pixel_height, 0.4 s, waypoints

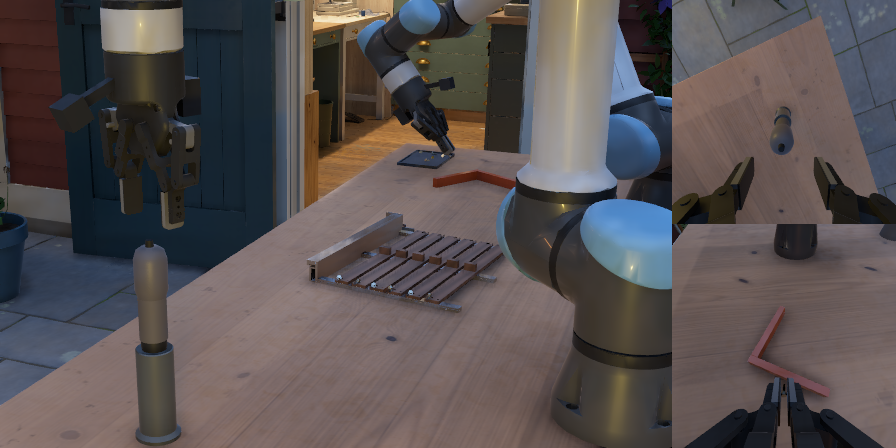R 237 430 1995, 55 77 -32, -49 -1 -87, 6. L -180 257 904, 0 100 0, -71 0 70, 63. Camera 513, 0 29 96, 100 -1 0

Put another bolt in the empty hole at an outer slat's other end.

R454151085509462527499 L150200255500501500500
